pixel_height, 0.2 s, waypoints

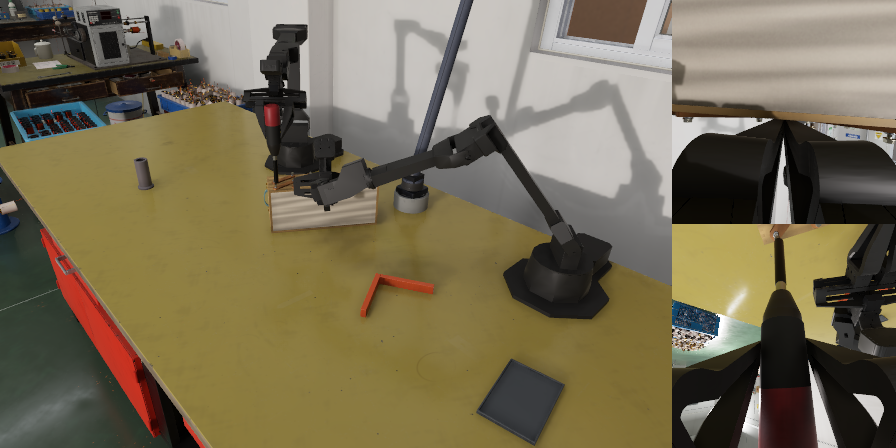R -146 390 1097, -2 67 -74, 100 0 -3, 36. L -28 529 1125, -7 31 95, -100 1 -7, 0. Camera 664, 0 50 86, 100 -1 0

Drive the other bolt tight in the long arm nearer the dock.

R272133270500500500490 L322181135500500500500
